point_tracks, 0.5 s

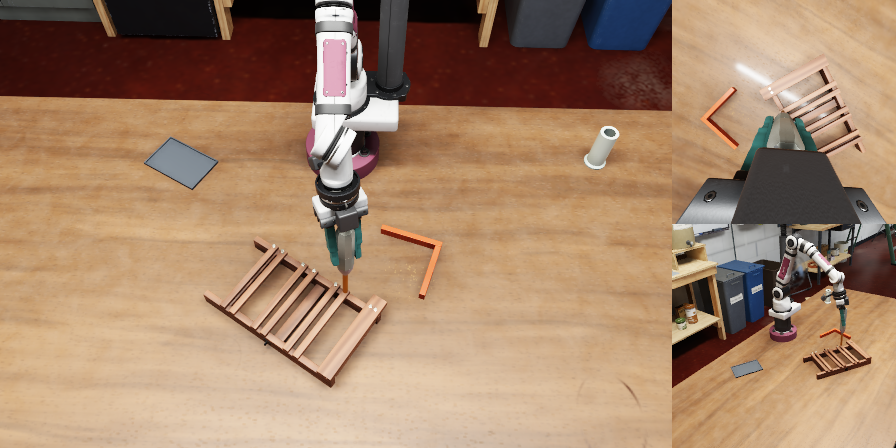R 17 53 1034, 9 70 71, -94 30 -18, 30. Camera 1084, -3 -55 -84
0: (339.2, 203.7, 0.949)
1: (358.1, 249.0, 1.039)
2: (331.2, 257.8, 1.030)

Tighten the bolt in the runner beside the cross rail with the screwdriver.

0: (339.2, 204.1, 0.950)
1: (350.1, 252.1, 1.037)
2: (339.4, 255.6, 1.034)
